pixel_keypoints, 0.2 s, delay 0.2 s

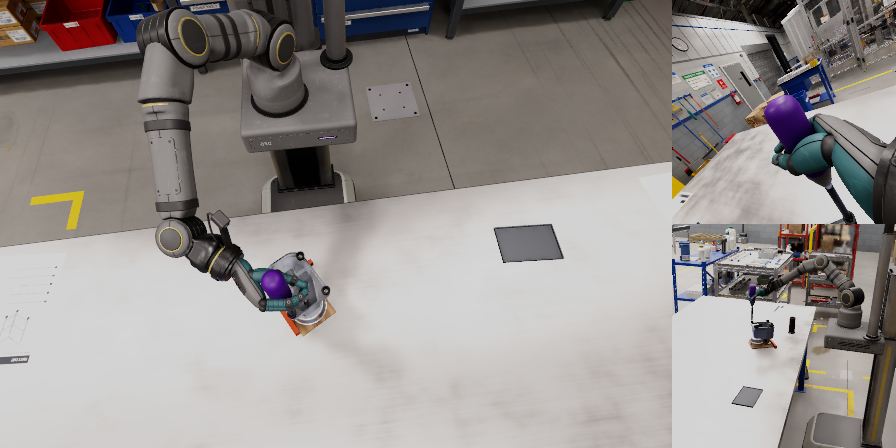R -56 102 608, 96 -4 27, 15 90 -40, 0, tips 13 38 103, 18 51 104, 4 43 104. Base. Camera 870, -4 -46 -89

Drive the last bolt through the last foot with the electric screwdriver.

R390600500465582501466600501t501506498i499497499m500498499
